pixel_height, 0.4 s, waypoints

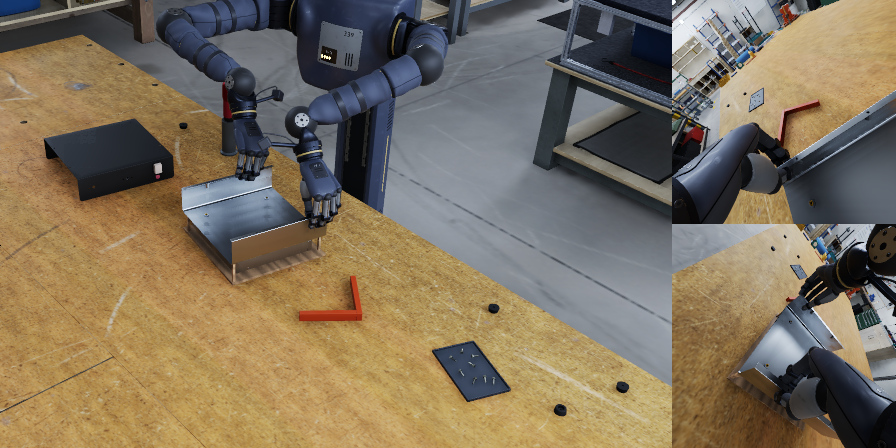R -141 1048 1789, -18 98 -3, 53 7 -84, 0, tips 15 40 123, 22 50 125, 5 50 123, -12 50 121, -27 57 108. L 15 1044 1593, -3 100 -5, -53 3 85, 0, tips 15 -42 124, 21 -53 125, 5 -53 125, -13 -53 122, -25 -54 108. Base. Camera 1152, 4 55 84, 100 -6 0

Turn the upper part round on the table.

R265173108498530500500t507533481i497484492m500493496r501494497l500500500 L302227111501530501501t503469484i499518491m500512494r502508497l498497501 B500500500
